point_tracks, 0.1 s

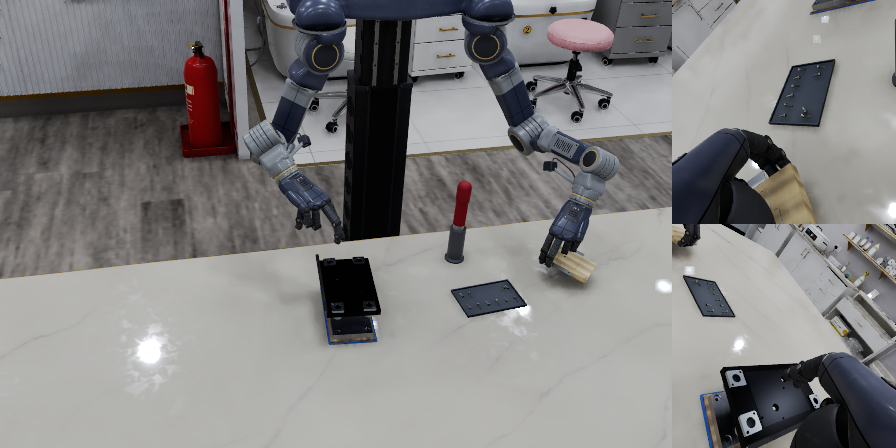R -38 15 1711, 12 87 47, 77 21 -60, 96, tips 15 -13 123, 23 105 124, 6 106 125, -10 40 66, -22 39 59. L 518 69 1844, -10 76 64, 53 -51 68, 64, tips 15 -4 125, 24 -83 125, 6 -84 125, -10 -43 56, -22 -42 51. Base. Camera 1149, 2 -82 -57
0: (310.7, 181.2, 1.654)
1: (298.5, 224.1, 1.745)
2: (338.1, 235.5, 1.676)
3: (0.015, -0.013, 0.123)
4: (0.023, 0.105, 0.124)
5: (0.006, 0.106, 0.125)
6: (-0.010, 0.040, 0.066)
7: (-0.022, 0.039, 0.059)
10: (565.3, 213.2, 1.767)
11: (556.5, 242.3, 1.872)
12: (544.6, 261.0, 1.815)
13: (0.015, -0.004, 0.125)
14: (0.024, -0.083, 0.125)
15: (0.006, -0.084, 0.125)
16: (-0.010, -0.043, 0.056)
17: (-0.022, -0.042, 0.051)
base: (0.000, 0.000, 0.000)

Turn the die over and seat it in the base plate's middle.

0: (310.6, 181.4, 1.654)
1: (298.5, 224.3, 1.745)
2: (338.1, 235.7, 1.676)
3: (0.016, -0.012, 0.123)
4: (0.023, 0.106, 0.125)
10: (564.0, 217.0, 1.731)
11: (545.1, 241.1, 1.842)
12: (536.1, 258.6, 1.796)
13: (0.016, -0.037, 0.121)
14: (0.023, -0.066, 0.123)
15: (0.006, -0.068, 0.122)
16: (-0.010, -0.044, 0.056)
17: (-0.021, -0.042, 0.051)
